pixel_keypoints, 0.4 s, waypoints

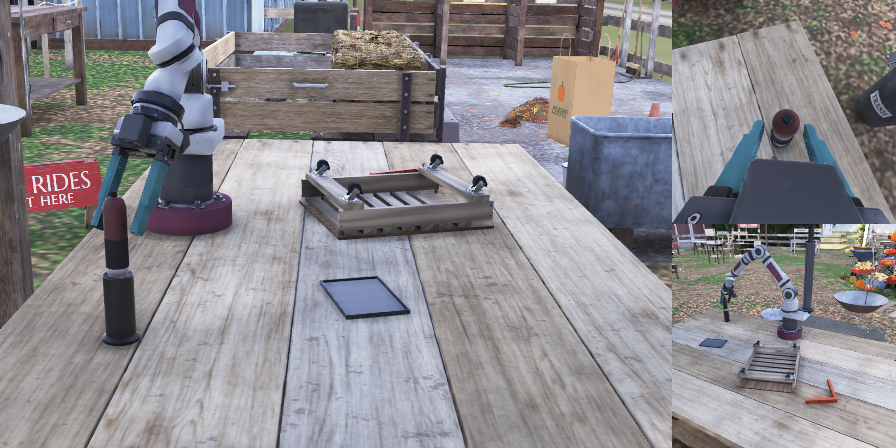R -276 -2 1116, -25 93 -27, -92 -13 38, 48. Camera 475, 2 -96 -28

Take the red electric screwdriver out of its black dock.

R308385496302518496258507496
